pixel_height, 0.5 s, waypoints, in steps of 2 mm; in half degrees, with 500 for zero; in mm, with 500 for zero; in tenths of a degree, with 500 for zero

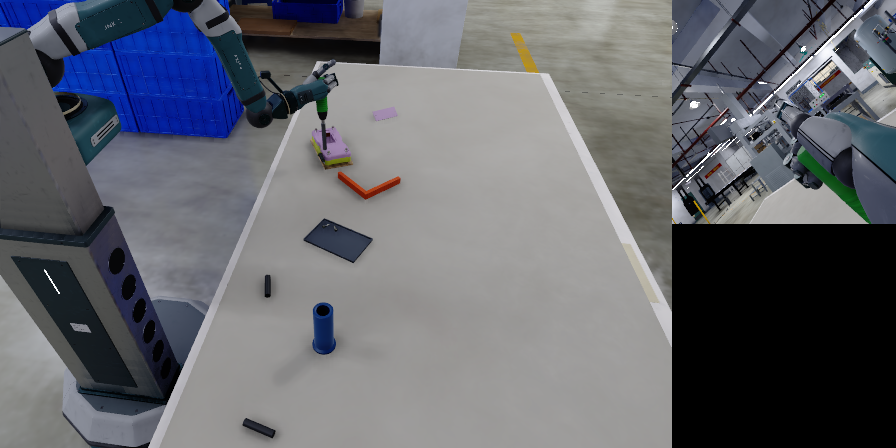R -21 542 1259, 43 -2 90, 87 -24 -43, 0, tips 67 95 80, 22 45 78, 5 44 76. Base. Camera 1551, 0 66 75, 100 0 0

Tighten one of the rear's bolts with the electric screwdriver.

R328077501500500496500t498501500i500500494m500500493
